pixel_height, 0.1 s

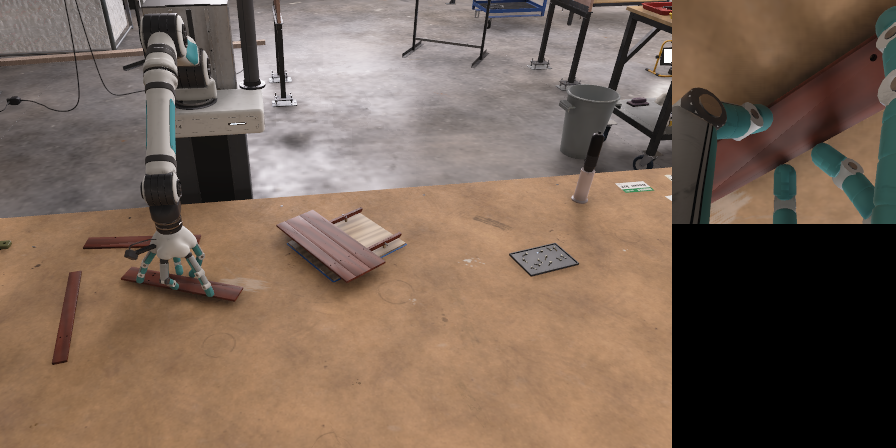R -381 837 1002, 0 100 0, 27 0 96, 42, tips 0 -27 145, 93 -30 144, 17 25 146, -17 24 145, -93 -30 144. Base. Camera 864, 0 56 83, 100 0 0

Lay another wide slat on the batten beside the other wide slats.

R178270051500500500485t500503499i498501501m499498499r501497499l500500500 B500500500
